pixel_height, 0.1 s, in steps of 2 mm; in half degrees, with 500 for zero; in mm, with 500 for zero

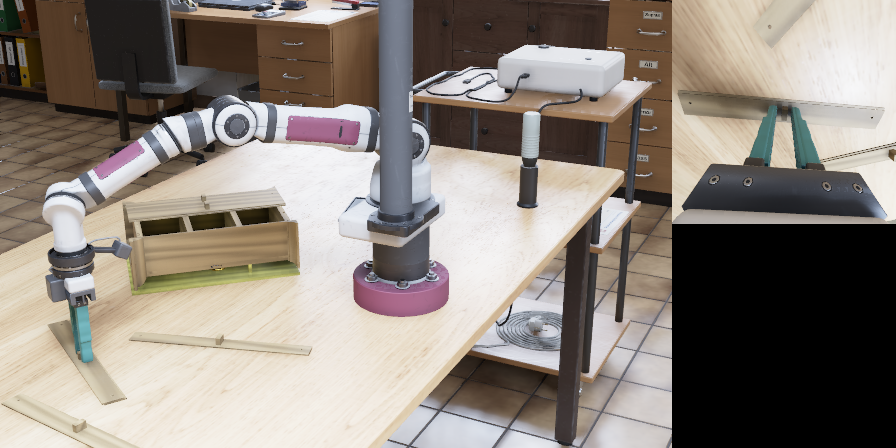R -417 740 1409, 0 100 0, 50 0 -87, 21. Camera 1517, -1 35 93, 100 2 0

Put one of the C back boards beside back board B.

R083350388500500500500
